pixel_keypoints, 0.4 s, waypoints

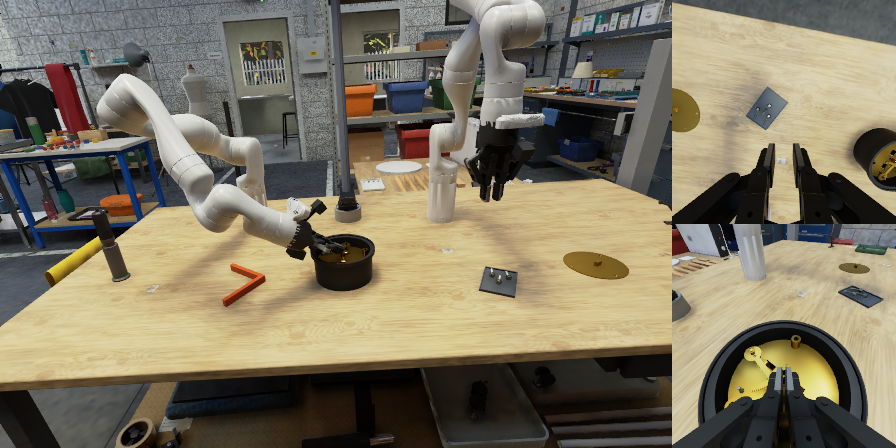R -3 61 888, 75 30 59, 50 33 -80, 2. L 338 -75 749, 6 92 39, -98 13 -13, 20. Camera 501, -7 -92 -40

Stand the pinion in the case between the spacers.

R460516504497533500499537507 L660363499
